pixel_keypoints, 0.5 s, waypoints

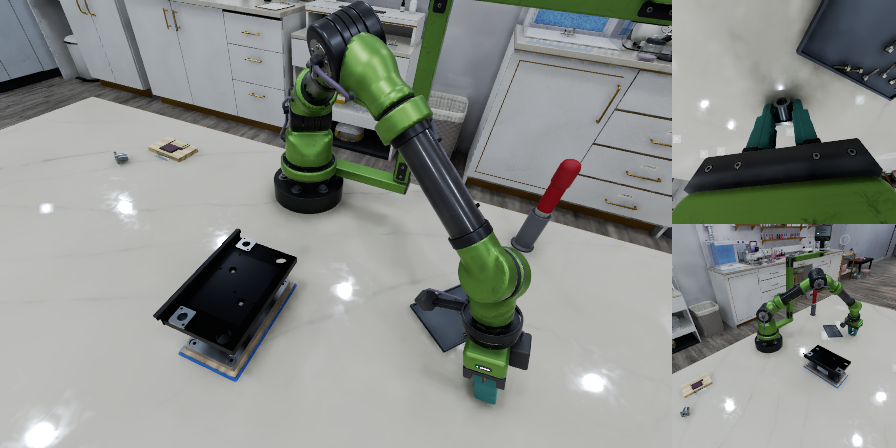R 223 234 483, 22 82 53, 48 -56 67, 26. Camera 500, 6 -74 -67

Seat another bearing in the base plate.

R645637475642729497644712461
